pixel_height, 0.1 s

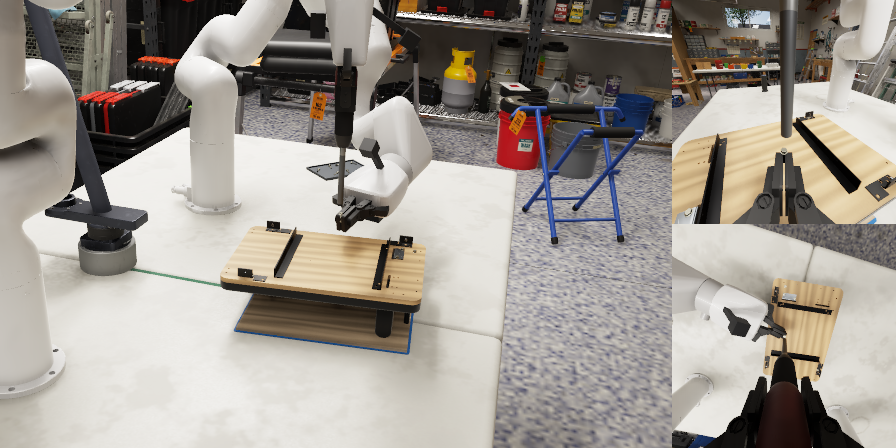R 28 249 1064, 2 100 1, 0 1 -100, 34. L 45 466 1084, -49 18 -85, -86 1 50, 2. Camera 610, 2 40 91, 100 -5 0

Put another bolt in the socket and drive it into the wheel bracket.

R345091362500500500466 L346213150500500500498
